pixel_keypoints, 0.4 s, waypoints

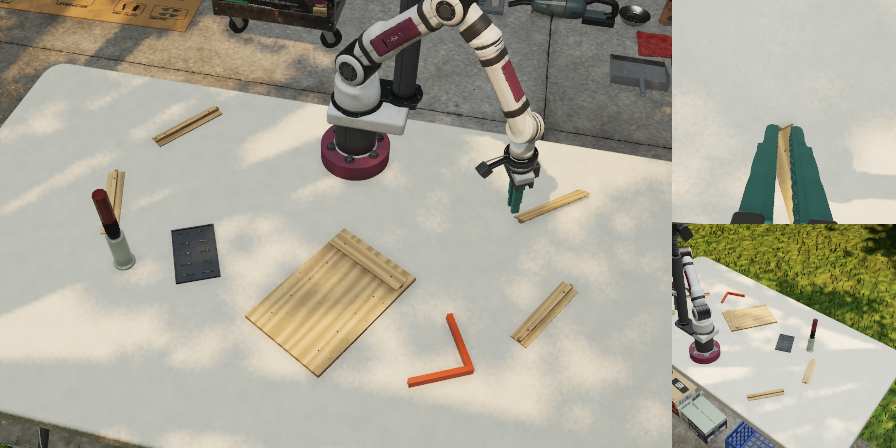R 397 -43 1560, 11 60 79, -18 -77 61, 10. Camera 1241, 1 -63 -77

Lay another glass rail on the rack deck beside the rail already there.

R722408522720465523712451522
